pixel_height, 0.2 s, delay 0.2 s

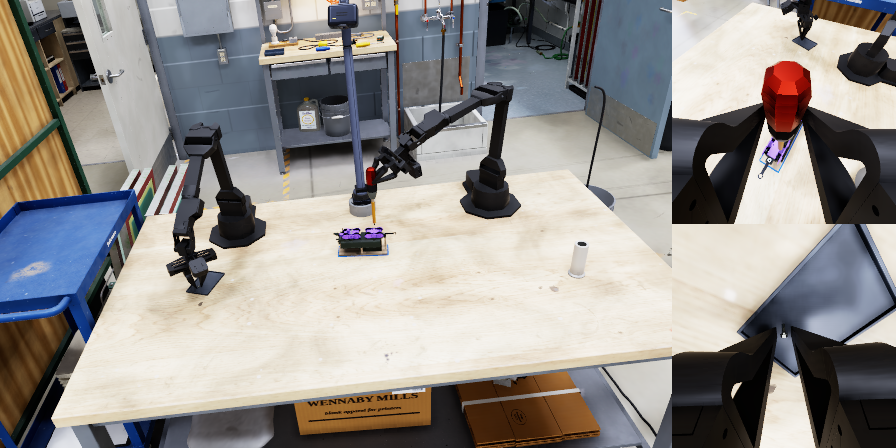R -526 988 1310, 0 100 0, 86 0 52, 13. L 51 744 1465, -76 57 -32, -39 0 92, 30. Camera 1003, -5 52 85, 100 9 0

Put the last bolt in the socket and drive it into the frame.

R197282023501500500500 L372179260500500500490
